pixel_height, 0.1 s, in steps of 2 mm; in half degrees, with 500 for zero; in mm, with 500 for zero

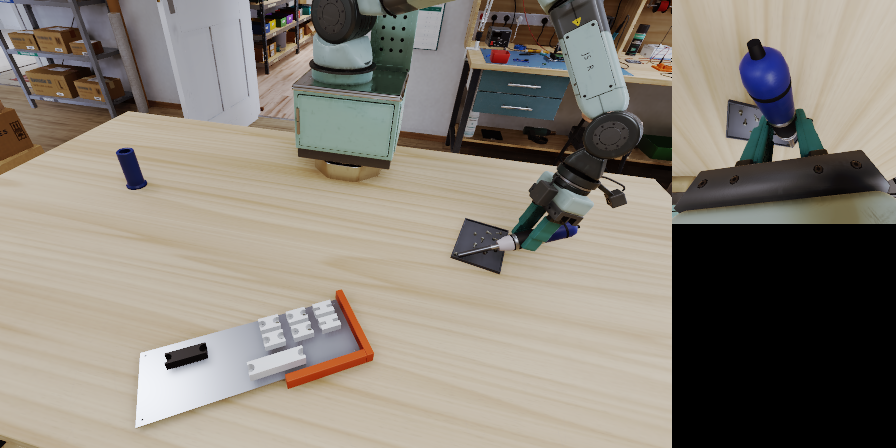R 386 432 531, -29 96 -1, 5 0 -100, 32. Camera 1247, 2 61 79, 100 -3 0

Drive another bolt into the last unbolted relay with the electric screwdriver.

R529242407499512498468
